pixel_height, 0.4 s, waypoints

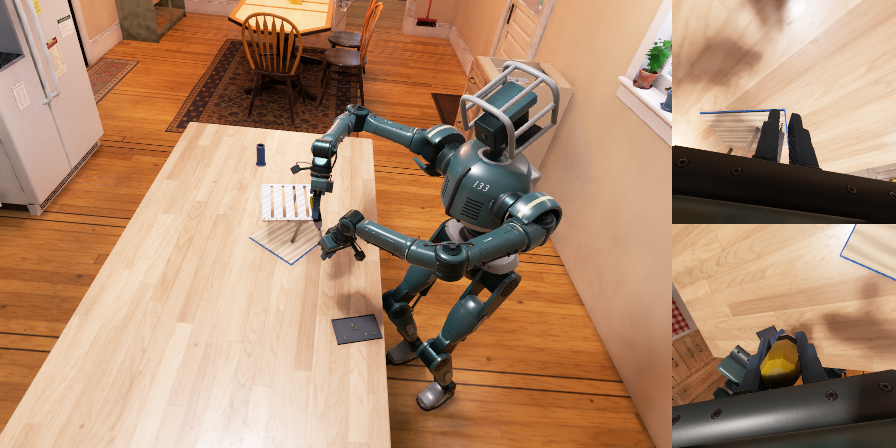R 14 903 1118, -5 90 -44, 5 44 90, 28. L 60 1015 1045, -29 92 26, -81 -8 -59, 12. Base. Camera 1180, 6 64 76, 100 -9 0

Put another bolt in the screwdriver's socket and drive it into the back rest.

R304191318520500512487 L349281153461516485500 B500500500
